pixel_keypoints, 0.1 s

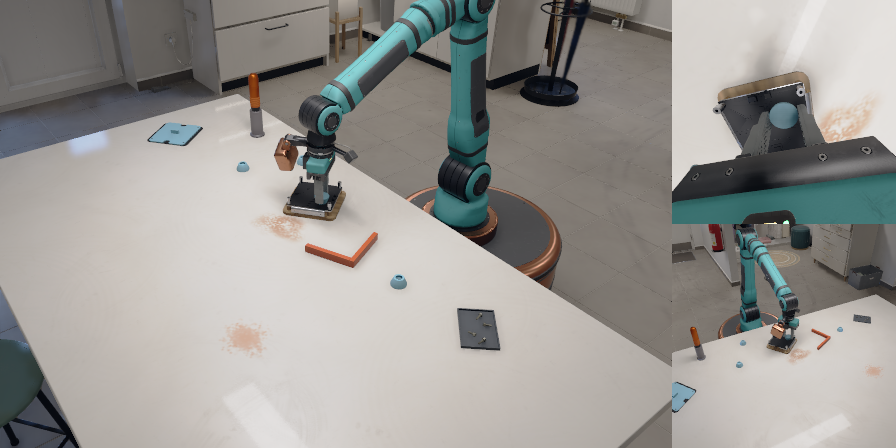R -37 -78 1668, 0 82 57, -25 55 -80, 37. Base. Camera 1691, 0 -82 -57

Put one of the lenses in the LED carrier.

R484394500489444504481465496 B500500500
